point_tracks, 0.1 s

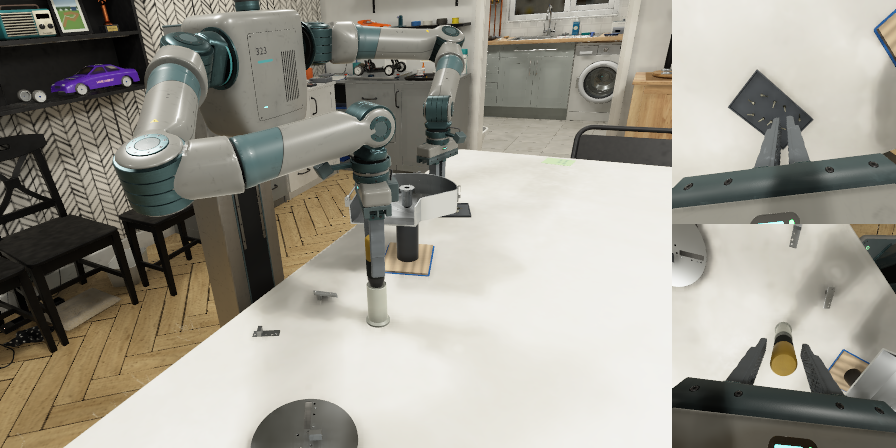R 74 69 857, 8 90 42, -7 -42 90, 61. L 301 -82 1349, 8 90 42, -76 33 -56, 11. Base. Camera 563, -8 -91 -42
0: (371.4, 201.2, 0.806)
1: (377.6, 270.6, 0.820)
2: (371.1, 249.6, 0.893)
10: (436.5, 156.7, 1.298)
11: (432.5, 197.1, 1.340)
12: (439.1, 194.1, 1.357)
base: (0.000, 0.000, 0.000)

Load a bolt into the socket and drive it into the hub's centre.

0: (371.4, 210.1, 0.812)
1: (377.6, 278.9, 0.827)
2: (371.1, 257.3, 0.900)
10: (435.8, 161.7, 1.301)
11: (432.0, 201.9, 1.343)
12: (438.3, 198.8, 1.360)
